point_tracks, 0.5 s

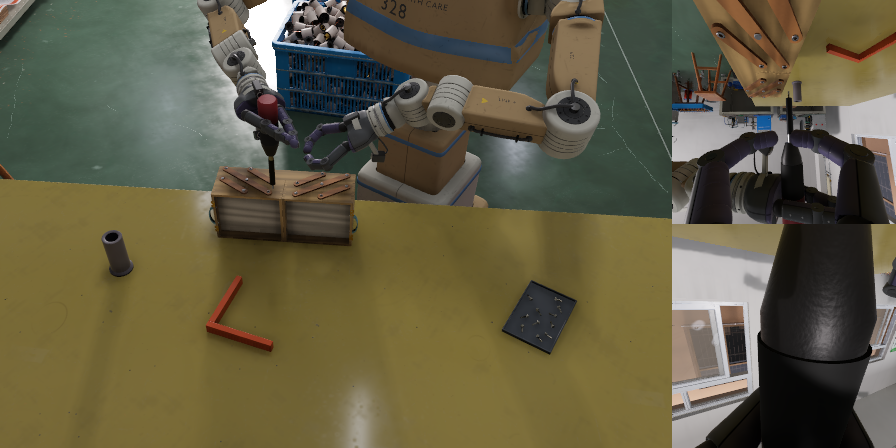R -105 -143 1142, 31 67 -67, 95 -21 24, 0, tips 0 23 143, 0 30 158. L -61 -131 1276, -88 38 27, 9 70 -71, 12, tips 0 14 130, 0 -14 131. Base. Camera 1781, 1 -71 -70
0: (257.6, 101.9, 1.223)
1: (268.4, 141.1, 1.140)
2: (279.7, 139.0, 1.144)
3: (0.000, 0.023, 0.143)
4: (0.000, 0.030, 0.158)
10: (358.9, 128.6, 1.244)
11: (303.5, 160.2, 1.264)
12: (302.6, 149.9, 1.287)
13: (0.000, 0.014, 0.130)
14: (0.000, -0.014, 0.131)
base: (0.000, 0.000, 0.000)

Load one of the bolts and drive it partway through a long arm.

0: (251.7, 103.6, 1.243)
1: (262.5, 142.7, 1.161)
2: (273.6, 140.5, 1.166)
3: (0.002, 0.061, 0.102)
4: (-0.001, -0.031, 0.136)
10: (356.5, 123.5, 1.245)
11: (302.5, 157.0, 1.268)
12: (301.4, 147.0, 1.290)
base: (0.000, 0.000, -0.001)
